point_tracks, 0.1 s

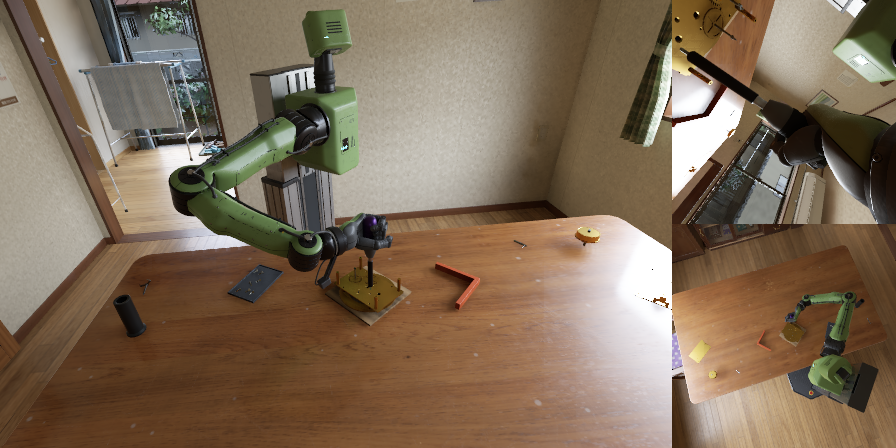R 140 25 809, 100 3 -9, 9 -48 87, 0, tips 35 63 103, 20 36 70, 6 35 69, -9 32 63. Base. Camera 1440, -6 -86 -51
0: (343.9, 232.2, 0.820)
1: (396.2, 236.1, 0.800)
2: (395.7, 231.7, 0.818)
3: (0.035, 0.063, 0.103)
4: (0.020, 0.036, 0.070)
5: (0.006, 0.035, 0.069)
6: (-0.009, 0.032, 0.063)
base: (0.000, 0.000, 0.000)

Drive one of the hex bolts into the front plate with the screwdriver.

0: (342.9, 235.9, 0.824)
1: (394.8, 240.9, 0.802)
2: (394.5, 236.3, 0.819)
3: (0.034, 0.065, 0.102)
4: (0.021, 0.045, 0.056)
5: (0.005, 0.043, 0.058)
6: (-0.010, 0.043, 0.054)
